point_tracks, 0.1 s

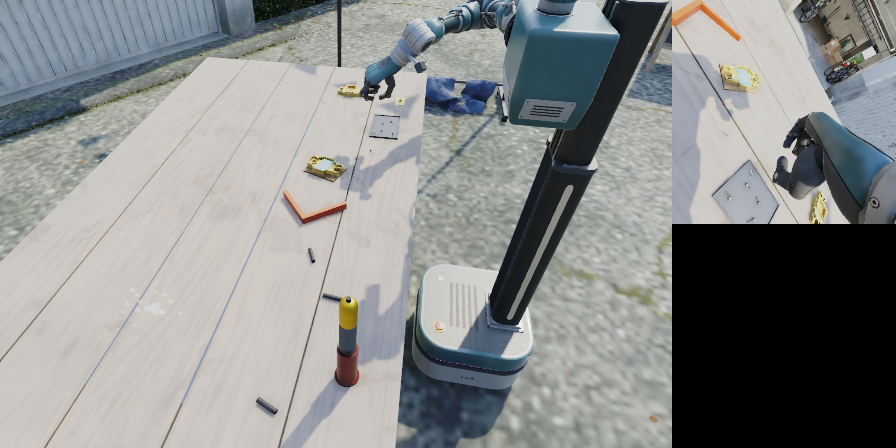R 124 -384 1334, -3 57 82, -98 13 -12, 5, tips 17 32 106, 18 62 108, 7 44 74, -10 40 66, -21 39 60. Base. Camera 1538, -1 -73 -69
0: (379.3, 65.5, 1.235)
1: (378.9, 98.8, 1.335)
2: (371.0, 99.6, 1.332)
3: (0.017, 0.032, 0.106)
4: (0.018, 0.062, 0.108)
5: (0.007, 0.044, 0.074)
6: (-0.010, 0.040, 0.066)
7: (-0.021, 0.039, 0.060)
base: (0.000, 0.000, 0.000)

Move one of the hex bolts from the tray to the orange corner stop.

0: (380.0, 64.7, 1.233)
1: (378.6, 98.4, 1.332)
2: (370.9, 99.5, 1.327)
3: (0.018, 0.033, 0.106)
4: (0.017, 0.062, 0.108)
5: (0.006, 0.044, 0.073)
6: (-0.010, 0.040, 0.065)
